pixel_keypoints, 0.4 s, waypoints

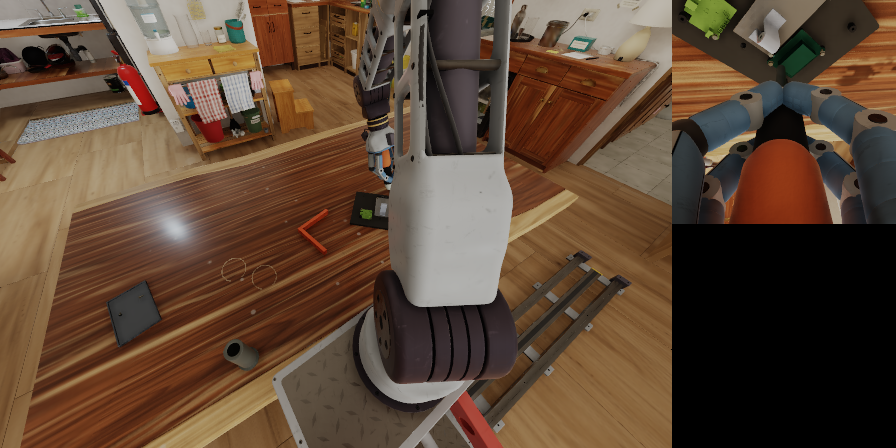R 166 -154 715, 29 80 52, 83 -48 28, 0, tips 19 -7 145, 18 6 146, -18 5 146, -18 -9 146. Base. Head -34 50. Camera 1370, 0 -64 -77

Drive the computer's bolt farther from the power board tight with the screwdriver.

R564363485559424488564419503t499509495i500484492m500485492r500516492
